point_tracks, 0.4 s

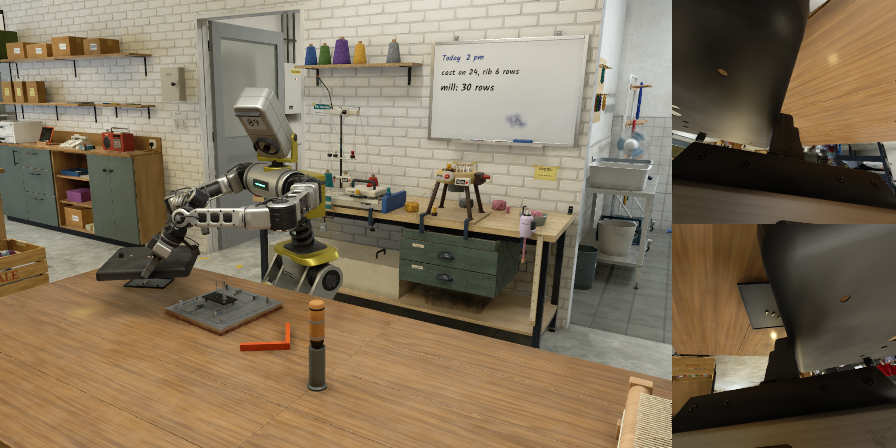R -597 82 1876, -58 80 10, 12 21 -97, 0. L -563 147 1598, -59 79 15, 10 26 -96, 0. Base. Camera 666, 0 -97 -24
0: (183.1, 218.7, 1.863)
1: (164.5, 245.7, 1.885)
2: (163.4, 247.1, 1.866)
10: (167.3, 240.5, 1.580)
11: (144.7, 273.5, 1.588)
12: (146.3, 271.2, 1.608)
base: (0.000, 0.000, 0.000)

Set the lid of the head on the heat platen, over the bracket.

0: (183.7, 218.1, 1.857)
1: (164.6, 245.5, 1.875)
2: (163.6, 246.7, 1.855)
10: (168.2, 239.2, 1.589)
11: (145.7, 271.5, 1.601)
12: (147.5, 269.0, 1.621)
base: (-0.005, 0.000, -0.045)
